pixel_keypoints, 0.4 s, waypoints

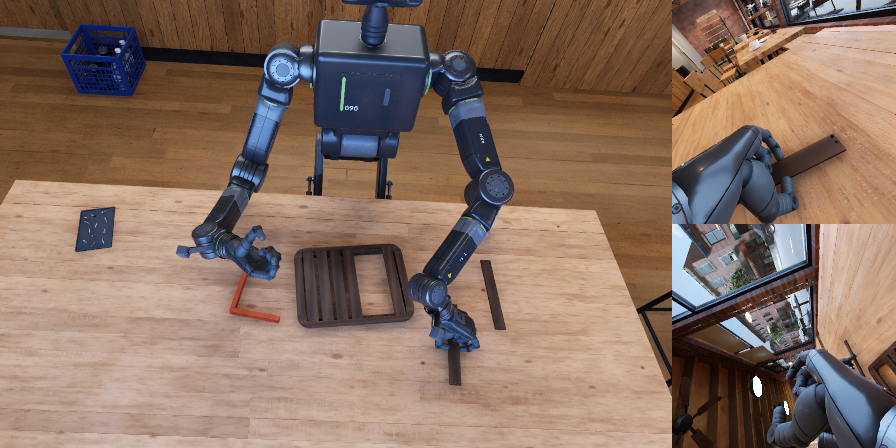R -138 47 991, 68 -45 -58, 46 88 -14, 25, tips 17 19 106, 17 74 108, 6 44 74, -10 40 66, -21 39 60. L 299 322 1185, -7 76 65, -99 -11 1, 13, tips 17 -27 106, 18 -67 107, 7 -45 62, -10 -43 56, -22 -42 51. Base. Camera 1881, 6 -61 -79

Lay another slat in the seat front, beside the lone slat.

R433528482478503498483528509t500500500i500500500m500500499r500500500l500500499 L647589445615639434623642438t501494498i501506498m500500500r500500500l500500500 B500500500
